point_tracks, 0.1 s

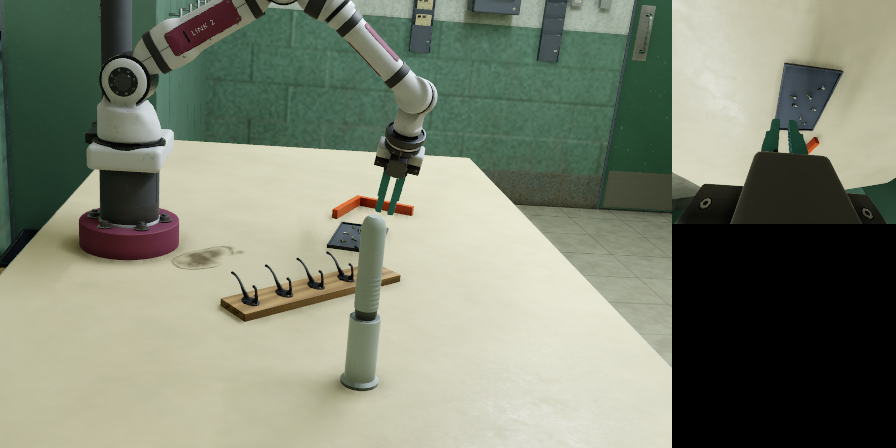R 92 -33 1486, -17 74 65, -97 -24 3, 11. Camera 1252, 8 -95 -31
0: (398.9, 153.9, 1.408)
1: (392.9, 207.5, 1.486)
2: (376.6, 203.4, 1.487)

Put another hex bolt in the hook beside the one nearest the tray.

0: (395.0, 158.9, 1.421)
1: (388.4, 206.0, 1.510)
2: (372.3, 202.9, 1.508)
